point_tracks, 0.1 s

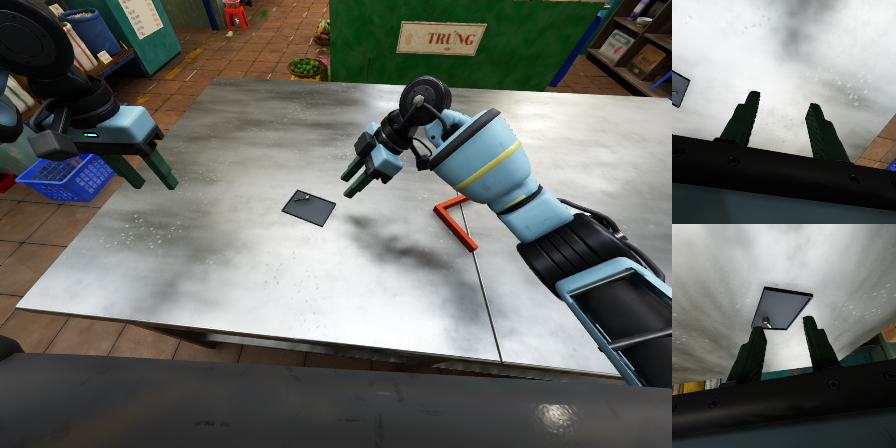R 27 -87 511, -57 53 63, 11 81 -58, 40. L -316 -75 404, 0 57 82, -100 -3 2, 49. Base. Camera 458, 0 -58 -82
0: (386.5, 142.3, 0.435)
1: (345.7, 173.9, 0.528)
2: (349.6, 193.4, 0.493)
10: (92.8, 113.4, 0.305)
11: (132.3, 179.2, 0.404)
12: (171.8, 180.3, 0.403)
base: (0.000, 0.000, 0.000)

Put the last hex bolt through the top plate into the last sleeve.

0: (360.3, 142.0, 0.453)
1: (324.9, 172.9, 0.545)
2: (327.8, 191.6, 0.510)
10: (92.6, 113.5, 0.305)
11: (132.3, 179.2, 0.404)
12: (171.8, 180.3, 0.403)
